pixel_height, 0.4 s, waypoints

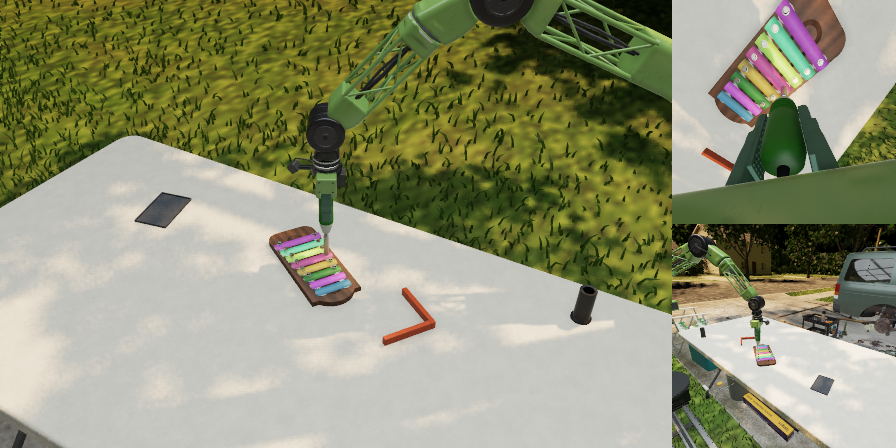R -14 982 1379, 0 100 0, 0 0 100, 36. Base. Camera 1123, 1 59 81, 100 -1 0

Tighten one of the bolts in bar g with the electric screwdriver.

R326214145500500500485
